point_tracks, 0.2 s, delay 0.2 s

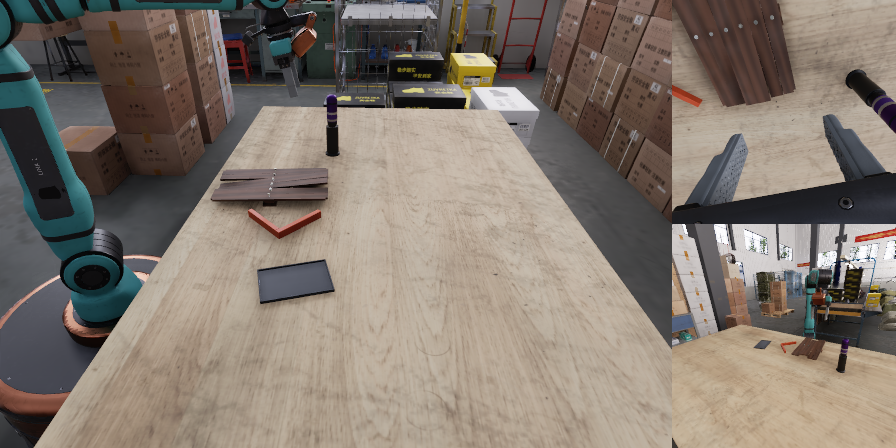R -108 -353 1030, 21 80 57, -1 -58 81, 70. Base. Camera 572, -1 -82 -58
0: (279.9, 36.9, 0.962)
1: (291.9, 91.7, 0.994)
2: (294.6, 81.2, 1.067)
base: (0.000, 0.000, 0.000)

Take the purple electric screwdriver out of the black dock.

0: (311.6, 32.4, 1.045)
1: (315.9, 84.0, 1.078)
2: (316.9, 74.6, 1.151)
